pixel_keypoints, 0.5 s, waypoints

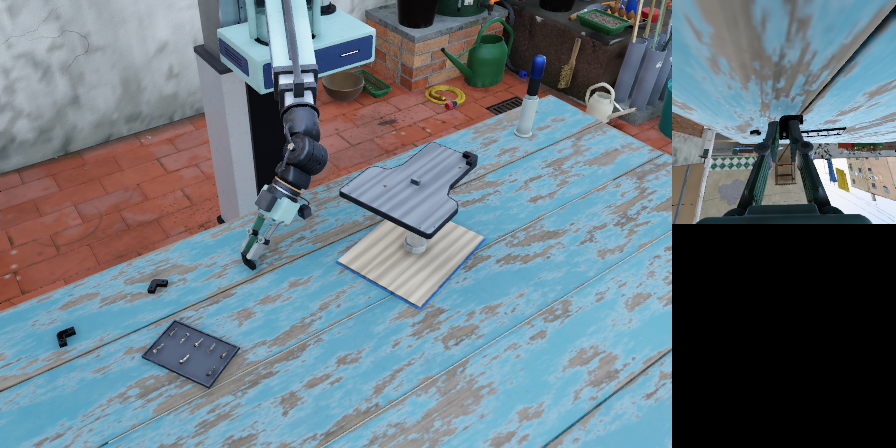R -177 55 1228, -50 86 8, 70 46 -54, 12. Base. Camera 878, 0 -76 -65

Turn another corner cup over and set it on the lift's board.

R446470516413540504419547510
